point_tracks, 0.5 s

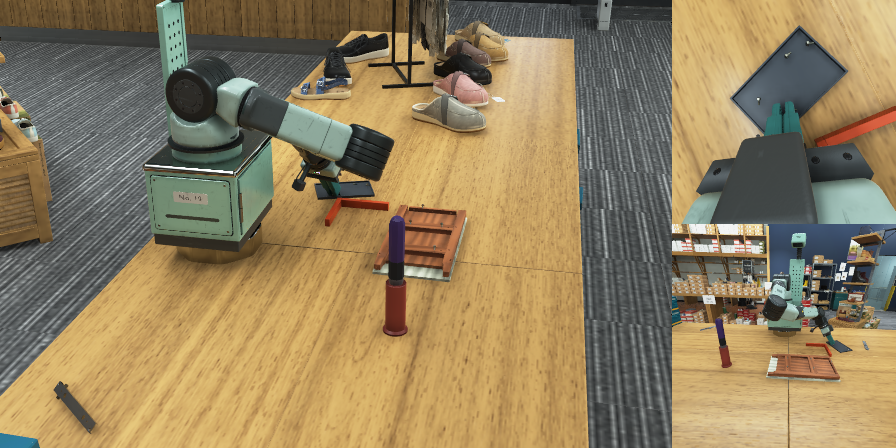R -7 -90 2261, 28 54 80, 88 20 -44, 6. Camera 901, -1 -90 -43
0: (318.8, 160.3, 2.166)
1: (328.1, 187.1, 2.267)
2: (336.8, 188.9, 2.256)

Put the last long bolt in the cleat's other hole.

0: (320.1, 156.4, 2.164)
1: (329.8, 183.4, 2.265)
2: (338.6, 185.3, 2.253)
